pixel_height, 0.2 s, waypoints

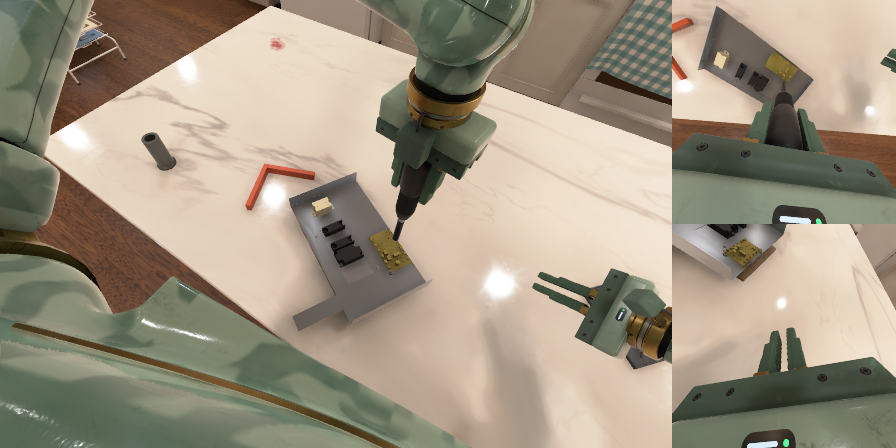R 348 489 189, -47 56 68, 44 -52 74, 9. L 102 321 262, 0 100 0, 74 0 -67, 34. Base. Head 28 58. Camera 599, 0 85 53, 100 0 0

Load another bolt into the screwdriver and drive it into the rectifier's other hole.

R564286103500479465501 L374184263500516501491 E500500
